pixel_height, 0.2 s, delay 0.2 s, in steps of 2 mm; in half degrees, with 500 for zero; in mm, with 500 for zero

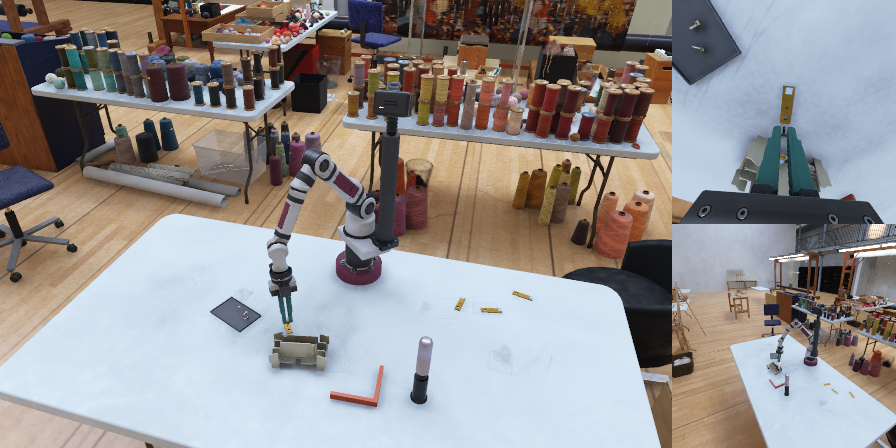R -156 1121 1161, 8 97 -21, 95 -1 33, 8. Camera 1174, 0 55 84, 100 0 0

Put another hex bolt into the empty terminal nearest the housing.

R287320022500492502492
